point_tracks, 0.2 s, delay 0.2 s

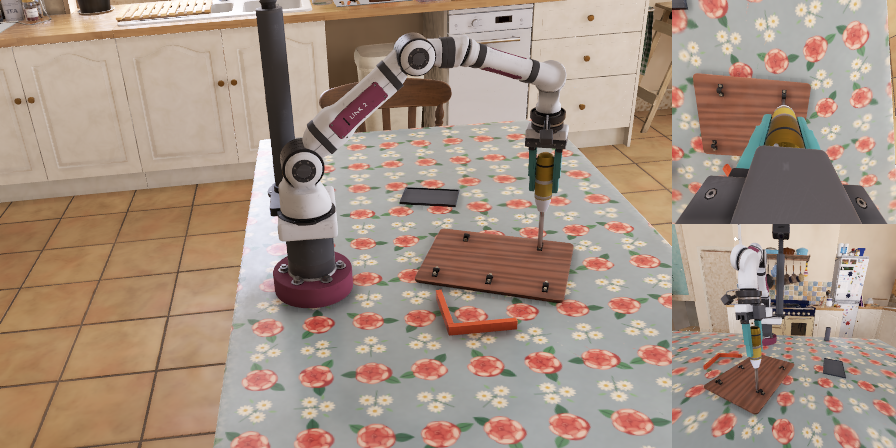R 446 -82 1518, 10 85 52, 93 11 -36, 36. Camera 819, -7 -89 -46
0: (545.7, 133.7, 1.456)
1: (529.3, 183.7, 1.528)
2: (556.3, 186.0, 1.508)

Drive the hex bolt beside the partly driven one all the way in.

0: (545.8, 133.8, 1.456)
1: (531.7, 184.0, 1.526)
2: (554.0, 185.9, 1.510)
